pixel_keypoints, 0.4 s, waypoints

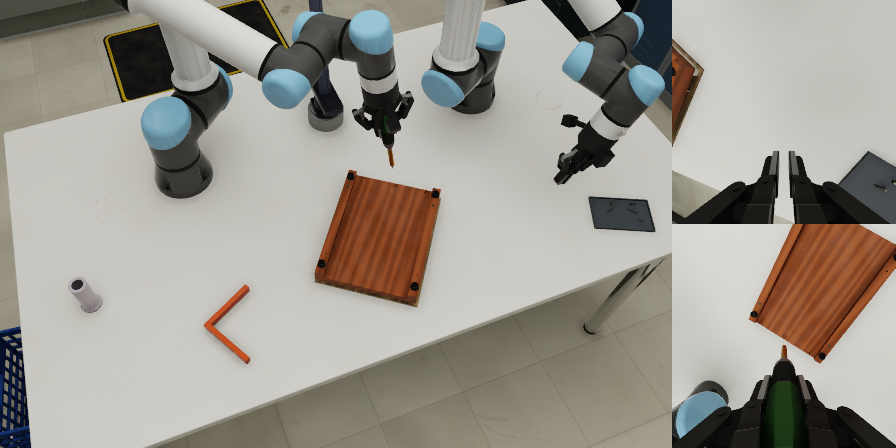R 111 -216 1298, 17 48 86, -95 31 2, 28. L 546 -117 1401, -31 61 73, 87 -14 48, 10. Camera 1228, 0 -55 -83

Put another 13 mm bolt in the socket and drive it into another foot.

R523289522526346521517349517 L771376495748432495736427504
